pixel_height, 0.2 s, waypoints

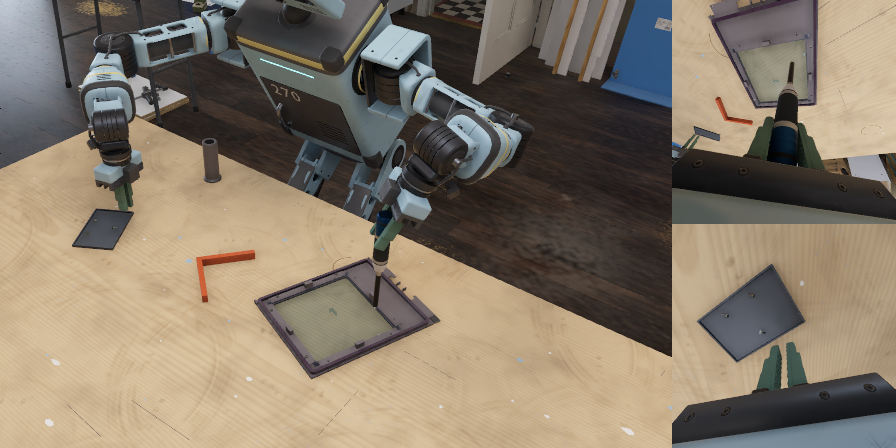R -464 927 1311, 1 100 0, 42 0 91, 9. L 109 752 983, -43 90 -4, 15 3 -99, 30. Base. Camera 989, 2 59 80, 100 -4 0

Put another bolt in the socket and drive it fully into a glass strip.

R121204061497460488501 L390245230498507500470 B500500500
